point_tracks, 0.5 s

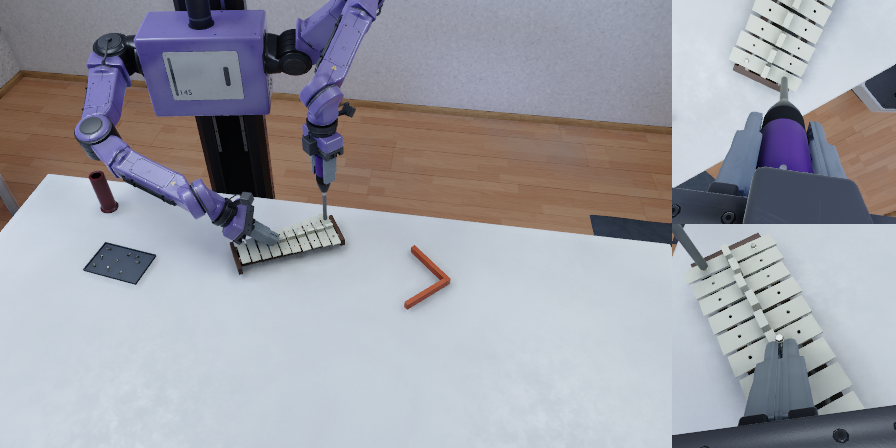R -158 36 1349, 76 45 48, 2 71 -70, 2. L -30 -123 1304, 1 70 71, -59 -57 57, 37. Base. Camera 1040, -1 -70 -72
0: (229.8, 215.6, 1.292)
1: (271.3, 234.5, 1.357)
2: (270.8, 241.0, 1.342)
10: (321.4, 129.9, 1.218)
11: (315.7, 165.3, 1.320)
12: (329.5, 177.7, 1.287)
base: (0.000, 0.000, 0.000)

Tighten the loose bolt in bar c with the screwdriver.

0: (230.2, 216.8, 1.294)
1: (271.4, 236.0, 1.359)
2: (270.9, 242.0, 1.345)
10: (321.6, 130.6, 1.219)
11: (316.9, 166.9, 1.317)
12: (328.4, 177.2, 1.291)
